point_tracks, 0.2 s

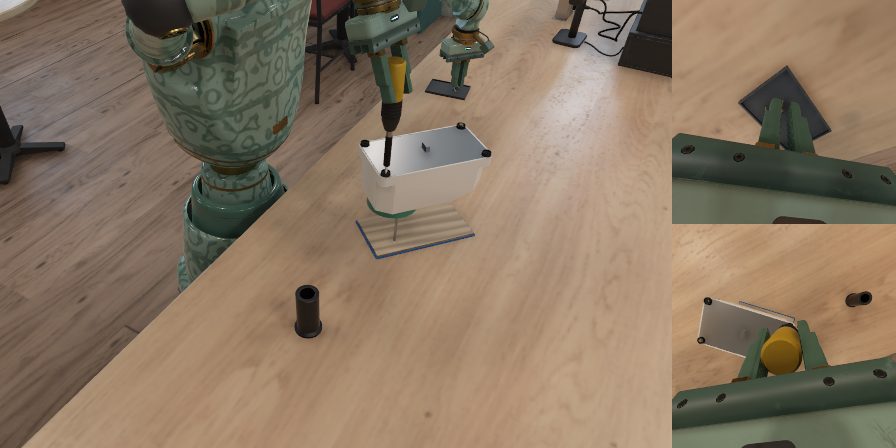R 93 -205 876, 25 86 45, -67 49 -56, 32. L 337 -394 1581, -1 75 66, -95 20 -25, 9. Base. Camera 786, 1 -75 -66
0: (378.8, 9.0, 0.822)
1: (405.8, 83.4, 0.891)
2: (385.1, 95.3, 0.862)
10: (463.4, 38.8, 1.502)
11: (451.8, 81.4, 1.577)
12: (461.2, 80.0, 1.584)
base: (0.000, 0.000, 0.000)

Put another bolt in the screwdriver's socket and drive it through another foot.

0: (378.5, 9.1, 0.823)
1: (403.5, 84.6, 0.888)
2: (386.8, 94.2, 0.865)
10: (463.3, 39.3, 1.505)
11: (451.5, 81.6, 1.581)
12: (460.9, 80.1, 1.589)
